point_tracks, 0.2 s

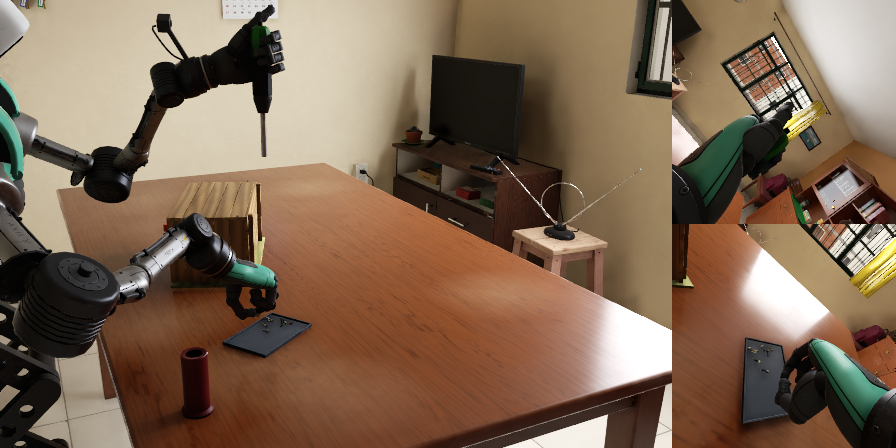R -141 169 1238, 8 93 37, 86 -25 44, 0, tips 18 39 106, 19 52 108, 7 45 63, -10 43 56, -22 42 51. L -92 -317 1180, 82 -8 -57, -50 40 -77, 0, tips 68 -94 79, 21 -38 83, 5 -29 72, -11 -30 72, -29 -44 76. Base. Camera 582, 0 -95 -30
0: (247.8, 256.3, 1.194)
1: (251.4, 318.7, 1.234)
2: (261.5, 315.2, 1.243)
3: (0.018, 0.039, 0.106)
4: (0.019, 0.052, 0.108)
5: (0.007, 0.045, 0.063)
6: (-0.010, 0.043, 0.056)
7: (-0.022, 0.042, 0.051)
10: (230.6, 53.7, 1.249)
11: (278.3, 39.6, 1.172)
12: (284.9, 37.3, 1.188)
13: (0.068, -0.094, 0.079)
14: (0.021, -0.038, 0.083)
15: (0.005, -0.029, 0.072)
16: (-0.011, -0.030, 0.072)
17: (-0.029, -0.044, 0.076)
base: (0.000, 0.000, 0.000)

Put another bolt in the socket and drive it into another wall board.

0: (242.9, 245.7, 1.207)
1: (254.6, 308.9, 1.239)
2: (264.0, 304.4, 1.249)
3: (0.018, 0.043, 0.103)
4: (0.020, 0.047, 0.105)
7: (-0.021, 0.041, 0.051)
10: (225.7, 53.5, 1.226)
11: (275.2, 39.2, 1.152)
12: (281.7, 36.8, 1.167)
13: (0.064, -0.096, 0.080)
14: (0.021, -0.038, 0.081)
15: (0.005, -0.031, 0.068)
16: (-0.011, -0.031, 0.069)
17: (-0.029, -0.043, 0.075)
